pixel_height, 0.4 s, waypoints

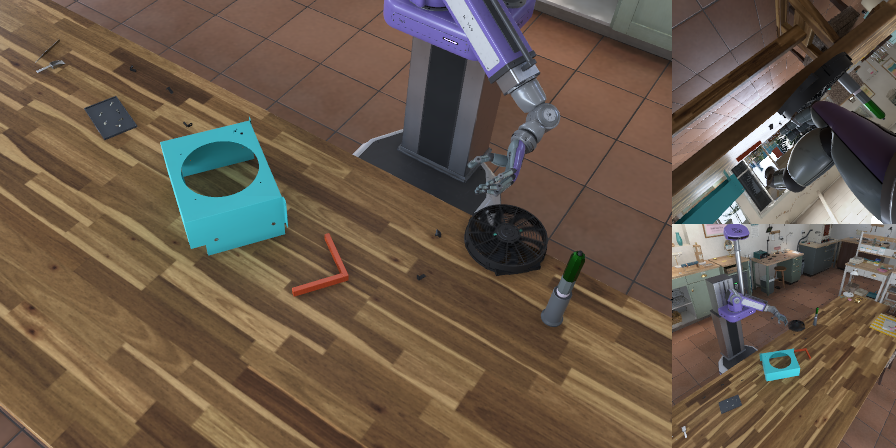R 349 1286 1205, -98 8 -20, 21 36 -91, 54, tips 15 13 122, 21 82 123, 4 82 123, -13 83 120, -28 84 106. Base. Camera 1344, 0 77 63, 100 0 0

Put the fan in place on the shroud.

R484177044520473539501t500499500i500501500m500500500l500500500
